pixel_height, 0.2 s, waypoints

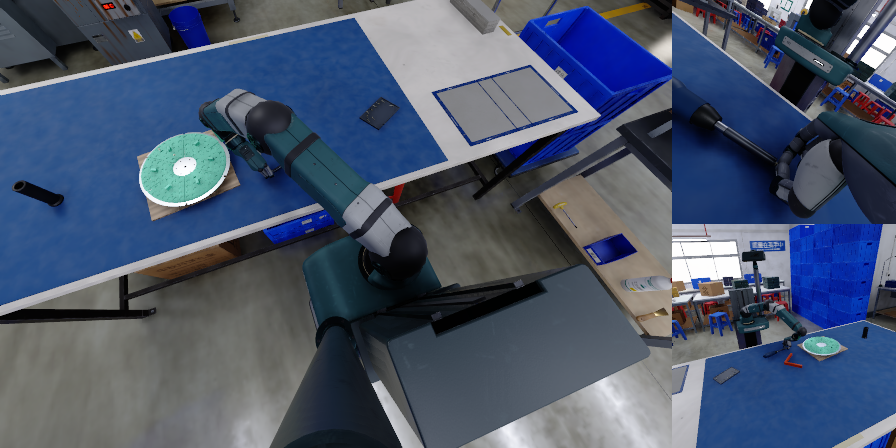R -234 684 460, 26 97 5, 55 -11 -83, 0, tips 18 41 106, 19 53 108, 7 45 63. Base. Camera 686, 0 93 36, 100 0 0

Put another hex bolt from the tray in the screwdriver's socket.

R270172002501500501500t502506497i501494497m500500500 B500500500
